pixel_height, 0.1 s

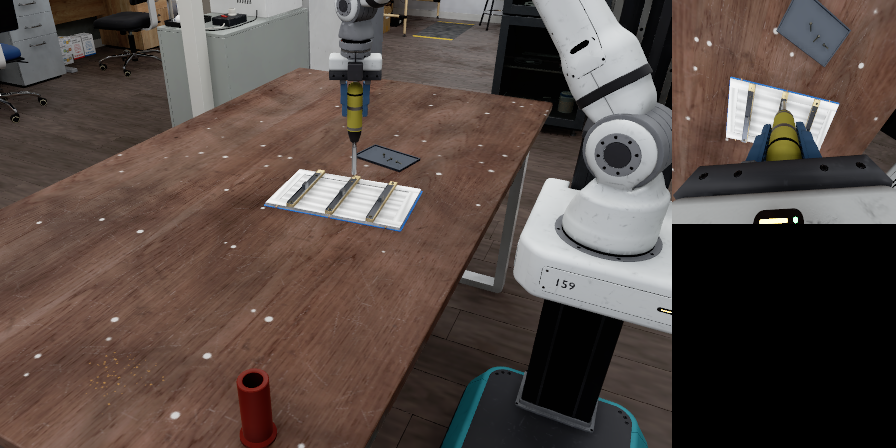R 42 416 1206, 0 100 -1, 100 0 -4, 34. Base. Camera 603, 0 51 86, 100 0 0

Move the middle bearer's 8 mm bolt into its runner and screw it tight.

R353111187500500500466
